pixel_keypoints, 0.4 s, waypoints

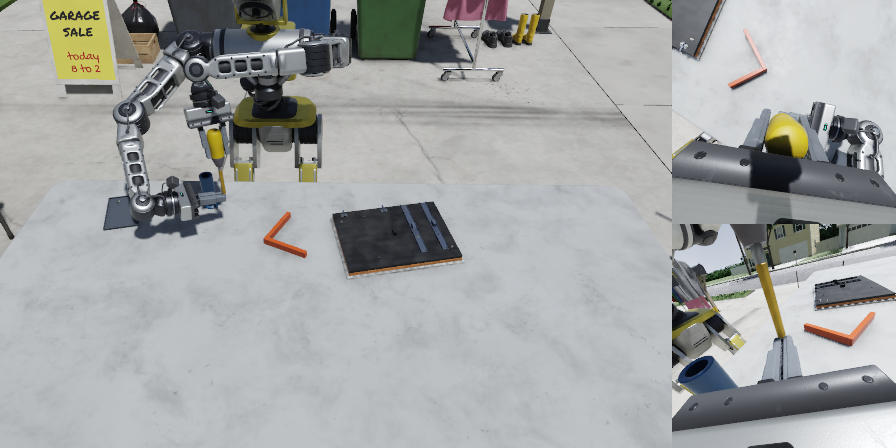R -322 -76 1415, 90 -15 41, 41 61 -68, 2. L -308 -188 1312, 15 92 37, -91 27 -31, 37. Base. Camera 978, 0 -75 -66

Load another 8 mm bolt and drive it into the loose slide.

R341466499384455497385459501 L370327505373399506391392503
